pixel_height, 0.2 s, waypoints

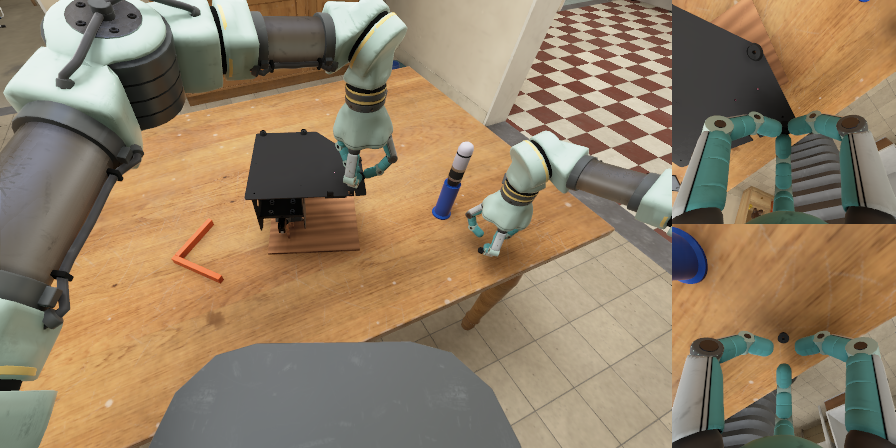R 344 584 426, 0 100 0, 65 0 -76, 28, tips 0 -21 132, 19 11 132, -19 11 132. L 43 399 439, 0 100 -1, 99 0 13, 9, tips 0 14 132, 10 -6 131, -10 -6 131. Base. Camera 623, 0 77 63, 100 0 0

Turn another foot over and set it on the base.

R486240039500500500499t500501500i500500500m500500500 L359177224500500500491t500496498i497503498m504505496 B500500500
